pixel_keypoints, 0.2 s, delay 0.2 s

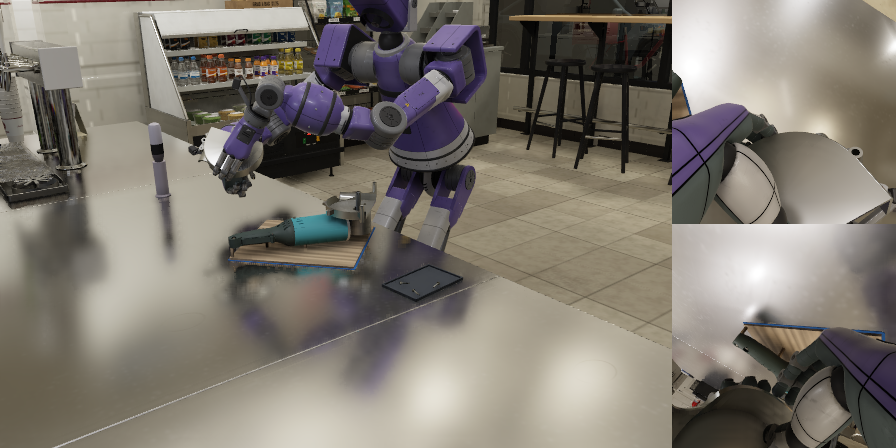R -249 -123 1591, 41 -6 -91, 19 98 3, 27, tips 15 25 125, 24 67 125, 7 67 125, -10 40 66. L -277 -178 1602, -37 28 89, 36 -84 41, 96, tips 16 13 121, 22 -107 121, 4 -107 126, -13 -105 123. Base. Camera 572, -2 -94 -34

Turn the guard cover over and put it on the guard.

R391435499401411499405442499t500497500i500500500r500500500 L403368501401372500382421502t497489502i499507502m502521501r501507502 B500500500
